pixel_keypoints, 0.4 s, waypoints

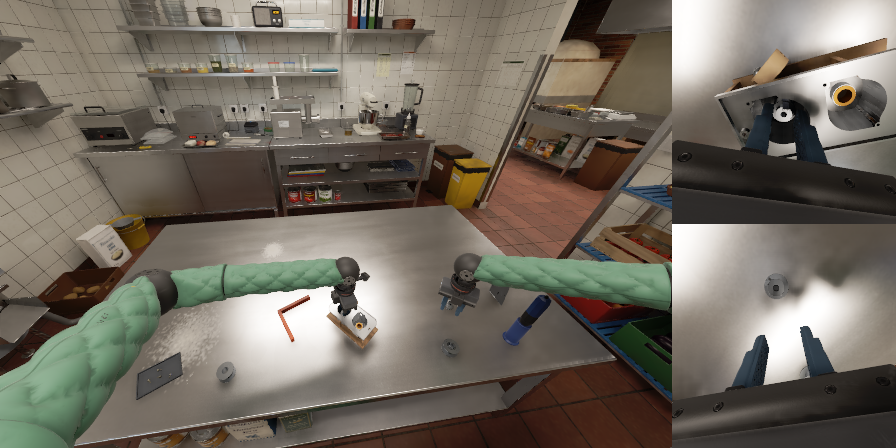R 407 302 798, 1 82 58, 87 28 -41, 38. L 30 315 814, 0 81 58, 32 55 -77, 25. Camera 1530, 0 -82 -58

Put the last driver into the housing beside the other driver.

R625582538608614522621614551 L504587461
